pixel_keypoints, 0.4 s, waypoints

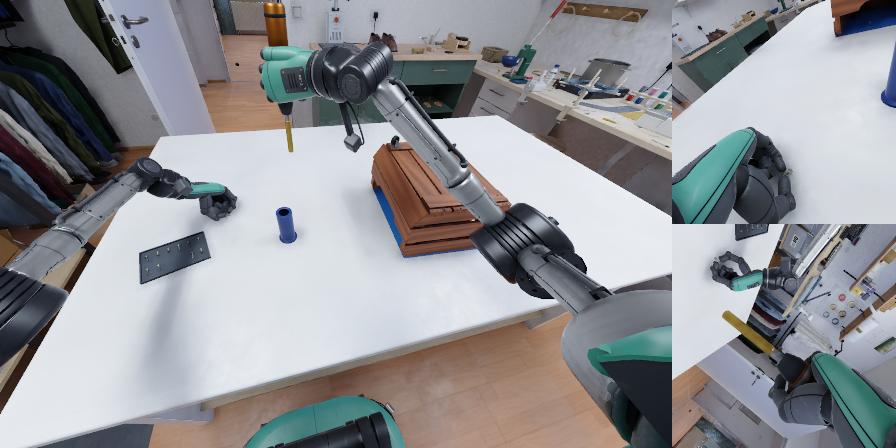R -105 -285 444, -24 -63 74, -96 26 -9, 0, tips 35 63 103, 20 37 68, 6 36 68, -9 32 64, -22 30 61. L -322 -24 664, 16 74 66, -48 64 -60, 0, tips 17 -36 106, 18 -58 108, 6 -43 75, -10 -40 66, -21 -39 60. Base. Head -14 37. Camera 1243, 4 -67 -74

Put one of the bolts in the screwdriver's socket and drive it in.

R451300496451282498441285498t499501499i500509487m500511491r499511488l499511486 L370435502388492498395483506t501502501i500500500m500500500r500500500l500500499 B500500500
